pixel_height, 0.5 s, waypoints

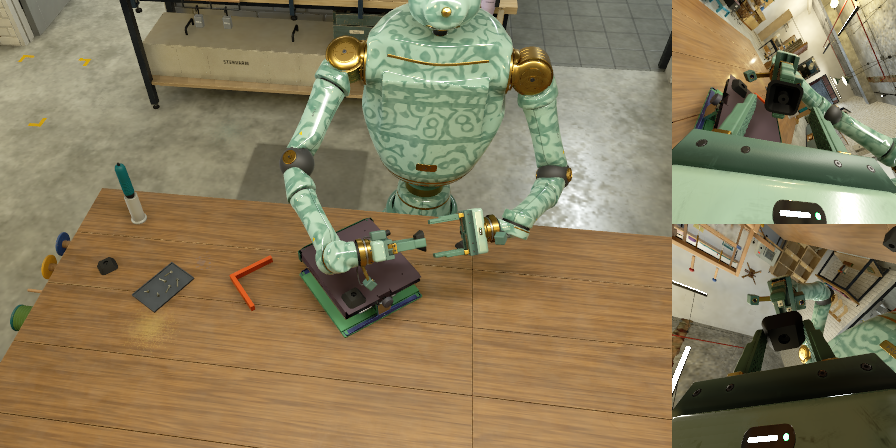R 167 1146 998, 98 -1 20, -13 71 70, 51. L 212 1145 1010, -98 -1 -20, -14 -71 69, 72. Base. Camera 1385, -2 73 68, 100 3 0

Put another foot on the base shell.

R392242225472497525490 L451235241500500500500 B500500500
